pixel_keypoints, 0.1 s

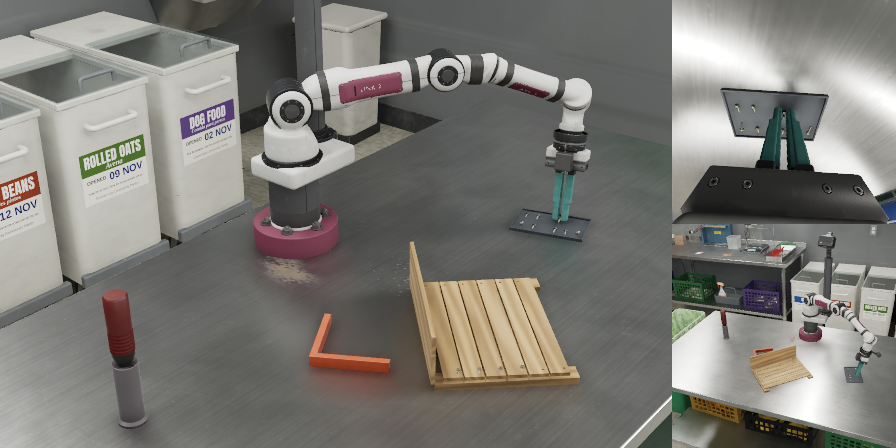R 460 -20 2061, -6 96 28, 90 18 -40, 6. Camera 952, -3 -89 -45

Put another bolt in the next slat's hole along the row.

R730391494717476491727479493
